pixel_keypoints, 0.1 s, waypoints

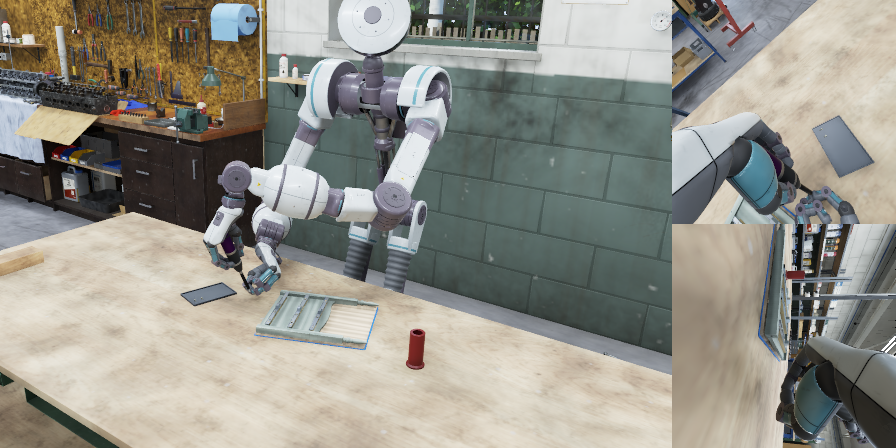R -268 210 1840, -60 69 -42, 64 10 -76, 0, tips 25 51 132, 28 66 134, 9 54 86. L -304 99 1757, 27 75 60, 66 -60 45, 23, tips 21 -30 153, 34 -72 154, 9 -75 154. Base. Camera 1608, 3 -94 -33

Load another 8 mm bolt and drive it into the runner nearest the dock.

R436558500411599500414601500t501503499i500499499m500500500 L381504502400546500393555504t503463488i497516494m499519491 B500500500
